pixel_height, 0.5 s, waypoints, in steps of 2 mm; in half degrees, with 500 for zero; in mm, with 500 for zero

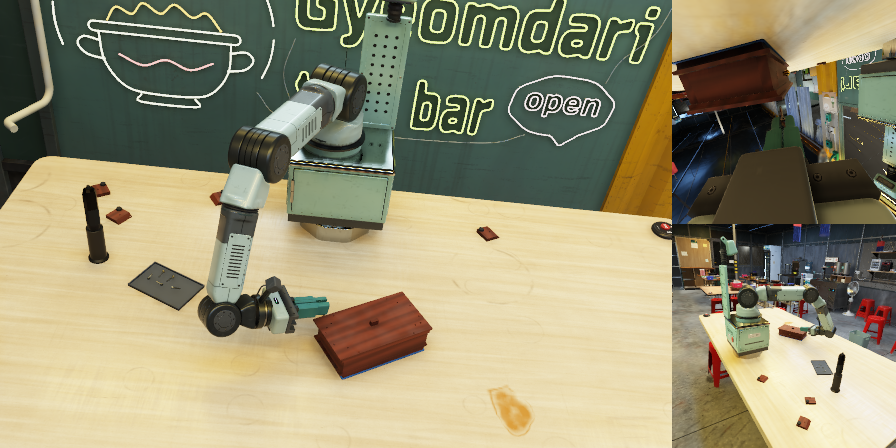R 66 1051 1071, 92 16 36, -37 0 93, 6. Camera 1917, 6 61 79, 100 -9 0

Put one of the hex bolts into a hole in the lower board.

R321308432500498500494
